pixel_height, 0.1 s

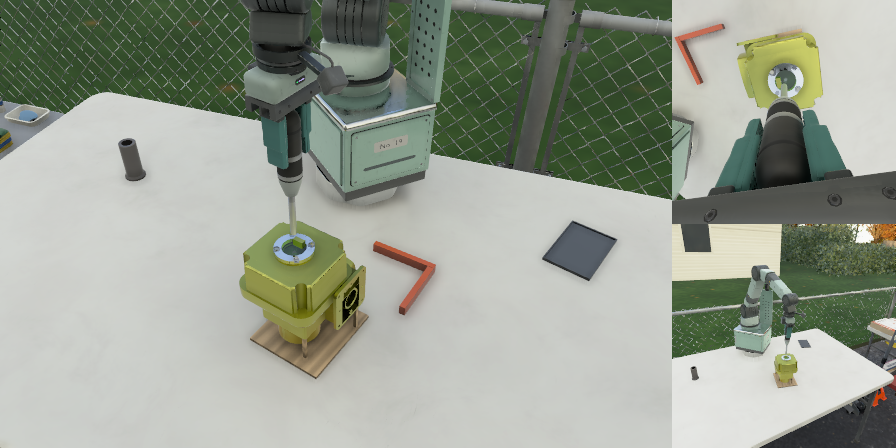R -65 431 665, 0 100 0, -58 0 -81, 36. Camera 810, 0 65 76, 100 0 0

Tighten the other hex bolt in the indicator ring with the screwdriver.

R294146382500520500465
